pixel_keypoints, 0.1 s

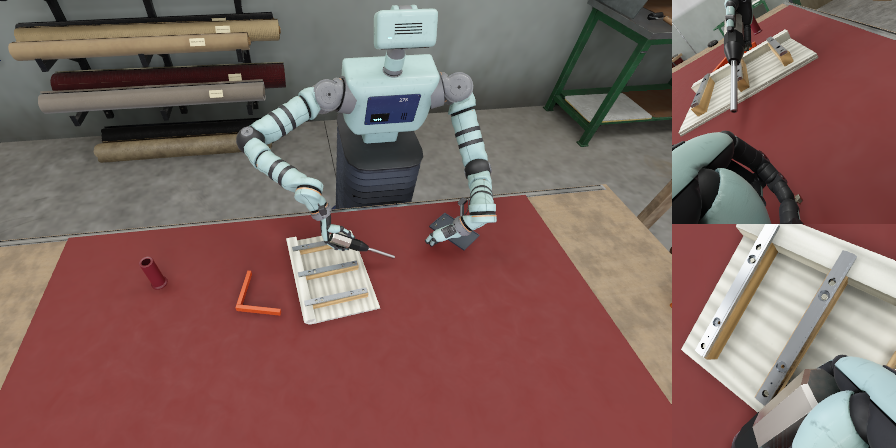R 40 56 1129, 91 39 15, -41 78 46, 27, tips 12 20 104, 17 60 105, 3 59 105. L 331 64 1241, -12 45 89, 92 -29 27, 0, tips 15 -33 90, 16 -43 91, 5 -38 53. Base. Camera 981, 1 -66 -75

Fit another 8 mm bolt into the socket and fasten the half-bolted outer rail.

R476503500514519503509531497t503521494i500480494m501495498 L608507494596529494591533493t501495498i500504497m500500500 B500500500
